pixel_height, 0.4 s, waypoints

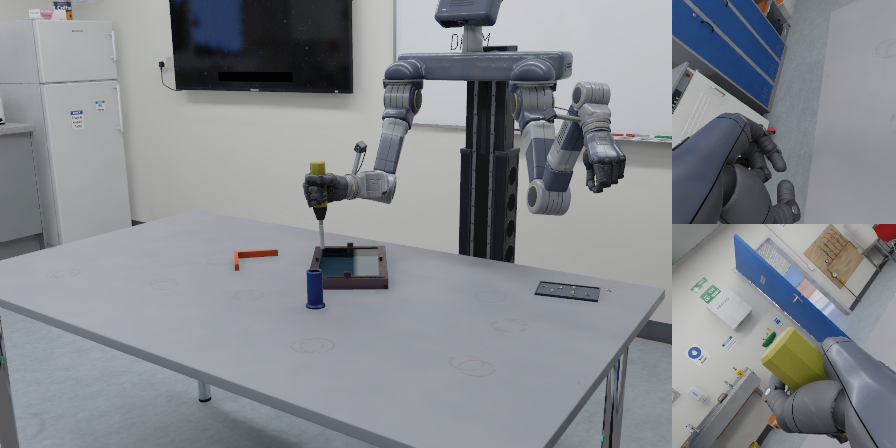R -55 311 1587, -11 -3 -99, -99 -11 11, 0, tips 35 62 104, 20 36 72, 5 35 72, -9 30 69, -21 30 69. L 575 325 1528, 0 100 1, 2 -1 100, 2, tips 17 -35 106, 18 -59 108, 6 -43 74, -10 -40 66, -21 -39 59. Base. Camera 602, -1 24 97, 100 2 0

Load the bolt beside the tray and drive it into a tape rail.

R315184295500500500500t498512492i501509481m501508479r499512477l499511475 L594190281499500500500t500500500m500500500r500500500l500500500 B499500500
